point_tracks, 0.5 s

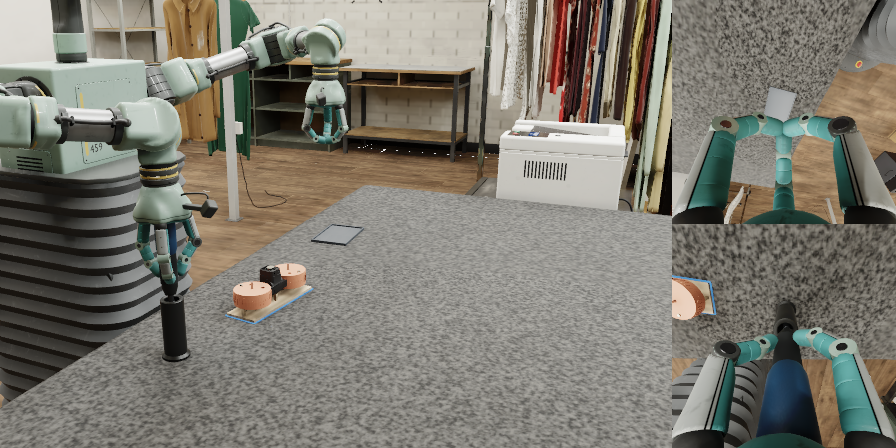R -275 77 1104, 2 95 30, -81 20 -56, 22, tips 0 -16 146, 20 9 146, -16 11 145. L -25 -192 1587, 0 95 30, -91 12 -40, 0, tips 0 7 133, 7 -4 133, -6 -4 133. Base. Camera 555, 0 -96 -30
0: (161.2, 199.5, 1.068)
1: (180.5, 266.4, 1.116)
2: (156.6, 272.4, 1.092)
3: (0.000, -0.016, 0.146)
4: (0.020, 0.009, 0.146)
5: (-0.016, 0.011, 0.145)
10: (324.5, 91.3, 1.551)
11: (320.8, 142.7, 1.583)
12: (328.5, 142.1, 1.591)
13: (0.000, 0.007, 0.133)
14: (0.007, -0.004, 0.133)
15: (-0.006, -0.004, 0.133)
base: (0.000, 0.000, 0.000)

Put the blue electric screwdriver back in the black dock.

0: (160.9, 202.6, 1.069)
1: (176.1, 270.3, 1.113)
2: (160.9, 274.2, 1.098)
3: (0.000, 0.008, 0.132)
4: (-0.013, -0.009, 0.123)
5: (0.014, -0.005, 0.123)
10: (324.5, 91.2, 1.552)
11: (320.7, 142.6, 1.583)
12: (328.4, 142.0, 1.591)
13: (0.000, 0.003, 0.130)
14: (0.002, -0.001, 0.129)
15: (-0.001, -0.001, 0.129)
